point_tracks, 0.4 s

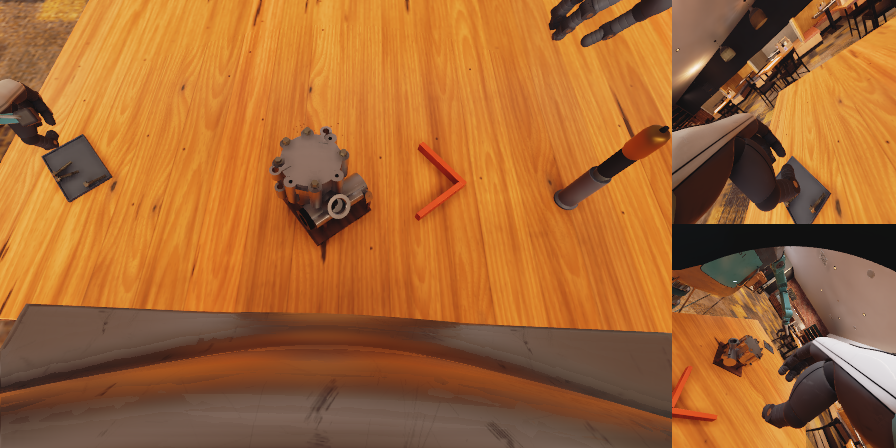R 319 -252 421, -39 21 89, -91 2 -41, 48, tips 15 16 124, 21 78 125, 4 79 125. L -483 -158 551, 0 28 96, 40 88 -25, 6, tips 17 -32 107, 18 -62 108, 6 -43 74. Base. Head 3 66. Camera 594, 0 -40 -92
0: (707.7, -59.8, 0.314)
1: (592.0, 37.2, 0.435)
2: (560.8, 25.6, 0.408)
3: (0.015, 0.016, 0.124)
4: (0.021, 0.078, 0.125)
5: (0.004, 0.079, 0.125)
10: (-20.0, 82.4, 0.435)
11: (55.8, 137.1, 0.548)
12: (53.2, 125.1, 0.554)
13: (0.017, -0.032, 0.107)
14: (0.018, -0.062, 0.108)
15: (0.006, -0.043, 0.074)
base: (0.000, 0.000, 0.000)
head: (0.044, 1.159)

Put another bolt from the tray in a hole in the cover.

0: (708.0, -60.0, 0.314)
1: (592.2, 37.1, 0.435)
2: (560.9, 25.4, 0.407)
3: (0.015, 0.015, 0.124)
10: (13.9, 128.7, 0.515)
11: (77.3, 170.2, 0.624)
12: (73.2, 160.9, 0.632)
15: (0.006, -0.043, 0.075)
